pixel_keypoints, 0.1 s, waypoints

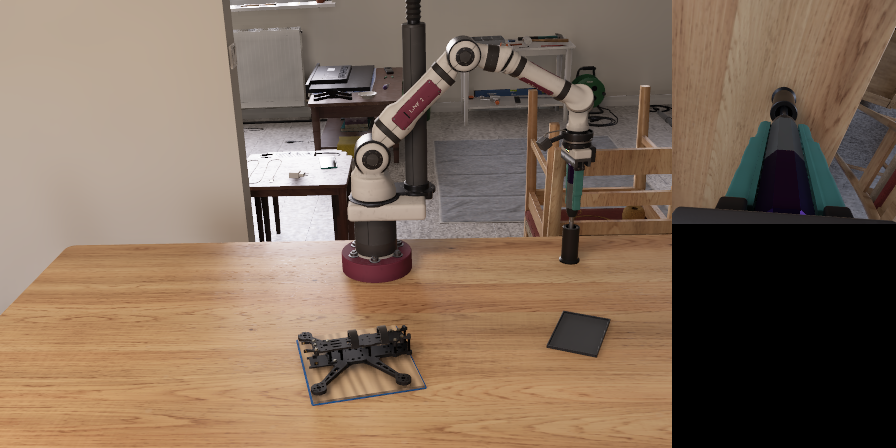R 554 -52 1808, 6 92 38, -12 -37 92, 28. Camera 830, -6 -92 -38

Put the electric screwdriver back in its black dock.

R737406504735480512732475497
